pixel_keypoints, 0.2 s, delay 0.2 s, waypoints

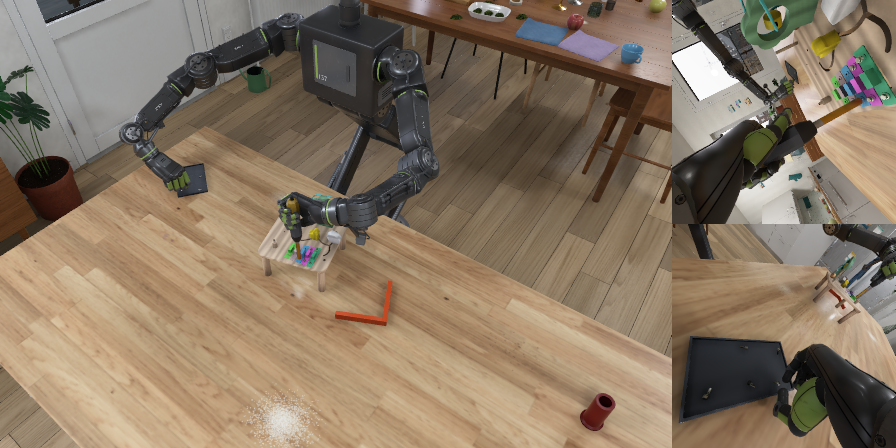R -508 -115 1691, 2 70 72, 91 28 -30, 1, tips 18 35 106, 18 59 108, 7 44 74, -10 40 66, -22 39 59. L -146 13 1248, -87 49 -4, 37 60 -71, 0, tips 65 -96 79, 21 -31 74, 5 -28 61, -11 -28 56, -27 -35 65. Base. Camera 1890, -2 -70 -71

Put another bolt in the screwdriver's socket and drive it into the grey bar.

R334402500341445499344446501t500500500i500499499m500500500r500500500l500500500 L482471502439513502437505502t499500501i500500496m500499498r500498498l500499498 B500500500
